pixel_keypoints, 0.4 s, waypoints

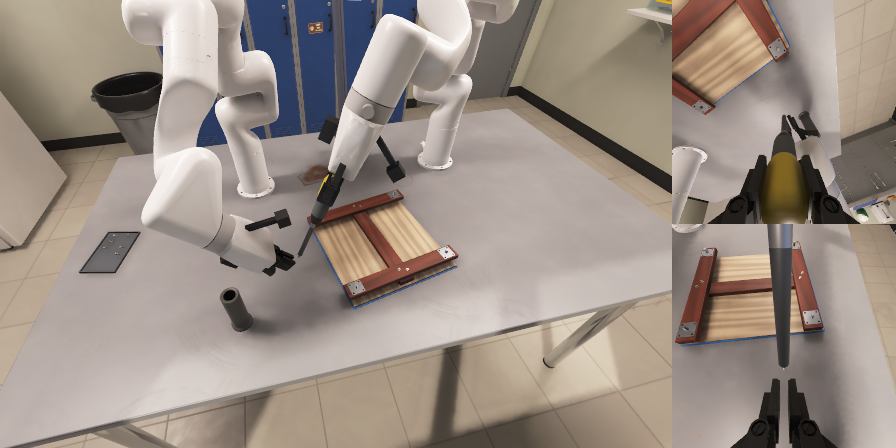R -118 79 674, 62 40 68, 30 68 -67, 8. L -10 -68 576, -39 73 56, -15 55 -82, 34. Camera 658, -2 -71 -71

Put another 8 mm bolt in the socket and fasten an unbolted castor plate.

R376497560421522554418541558 L540324591518411618520406565
